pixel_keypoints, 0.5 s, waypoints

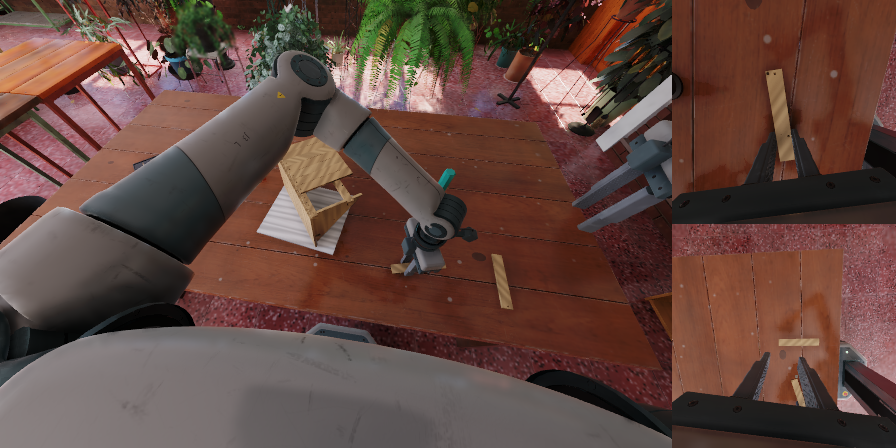R 509 -20 455, -1 53 85, -34 80 -50, 50. L 208 124 653, 1 53 85, 11 84 -53, 26. Base. Camera 637, 0 -53 -85

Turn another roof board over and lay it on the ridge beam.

R849318363732386390749426375 L587501329589523380586512355 B500500500
